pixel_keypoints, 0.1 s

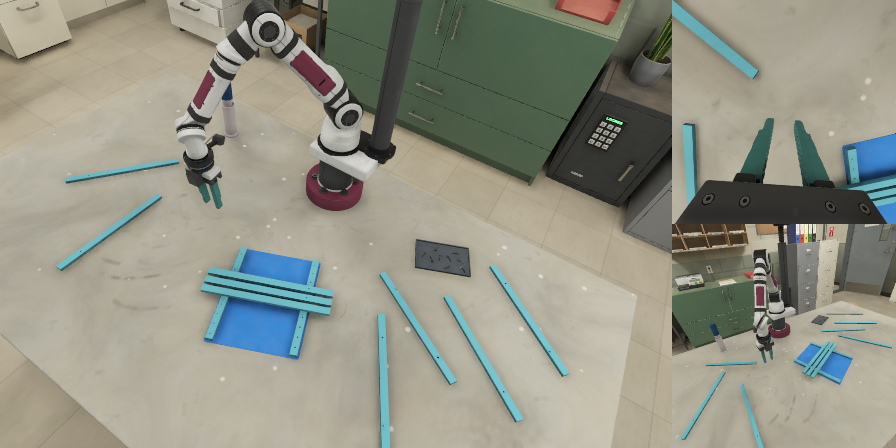R -331 -62 1134, -3 60 80, 87 40 -27, 30. Camera 902, 9 -65 -75

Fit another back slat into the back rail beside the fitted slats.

R360399526360443521377451527
